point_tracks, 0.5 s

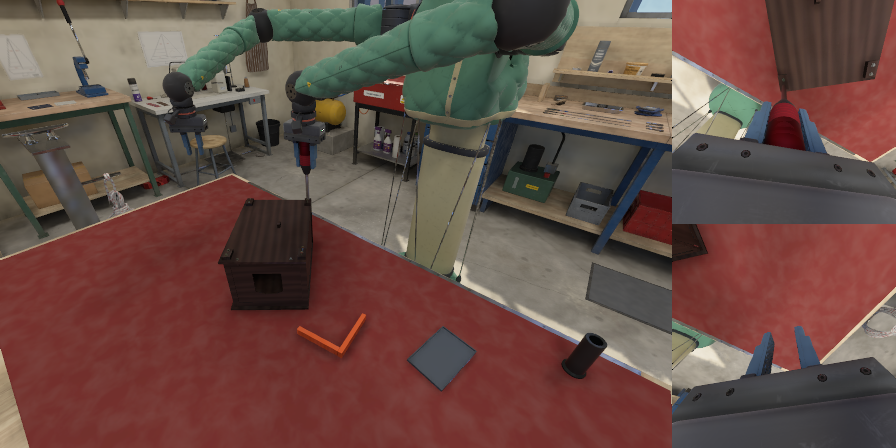R -495 -256 1068, -1 83 56, -100 4 -7, 30. L -90 -184 916, -1 82 57, -94 -20 28, 36. Base. Camera 1434, 1 -83 -56
0: (185.3, 115.2, 1.001)
1: (201.7, 150.0, 1.070)
2: (187.1, 150.3, 1.067)
10: (303.1, 121.9, 0.848)
11: (296.8, 160.8, 0.924)
12: (313.7, 163.5, 0.908)
base: (0.000, 0.000, 0.000)

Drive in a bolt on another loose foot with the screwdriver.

0: (185.1, 115.3, 1.001)
1: (201.6, 150.2, 1.070)
2: (186.9, 150.5, 1.067)
10: (303.0, 123.4, 0.849)
11: (302.1, 163.0, 0.921)
12: (308.1, 164.0, 0.915)
base: (0.000, 0.000, -0.001)
